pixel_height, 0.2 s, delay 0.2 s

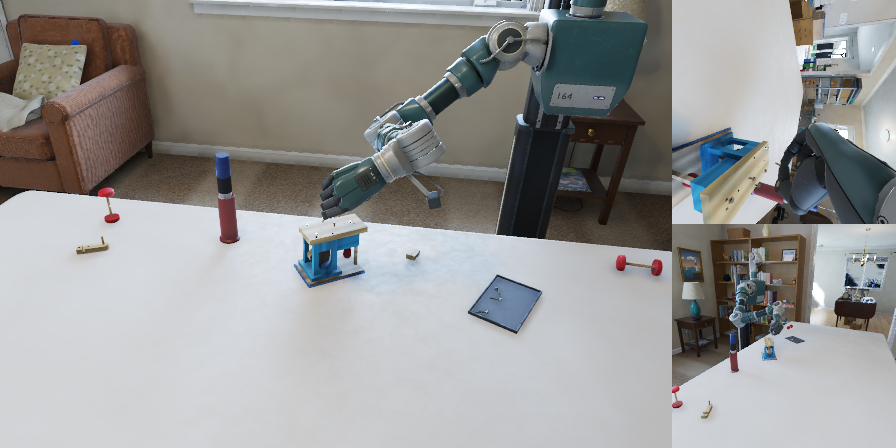R -8 514 908, -58 68 44, -61 0 -79, 0, tips 17 40 106, 19 52 108, 7 45 63, -10 43 56, -22 42 51. Base. Camera 662, 1 51 86, 100 -1 0

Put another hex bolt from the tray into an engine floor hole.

R329217137525500532500t500504498i501495497m500500500r500500500l501500500 B500500500
